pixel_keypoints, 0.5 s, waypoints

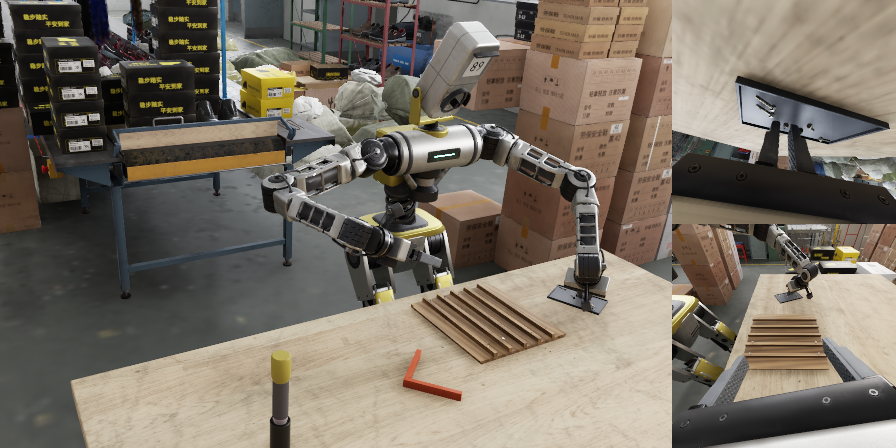R 199 80 1503, 75 28 59, 57 16 -80, 100. L 723 206 1835, 29 46 84, -87 -24 44, 13. Base. Camera 897, 5 -92 -39

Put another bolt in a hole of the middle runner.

L749574496744597494750601497
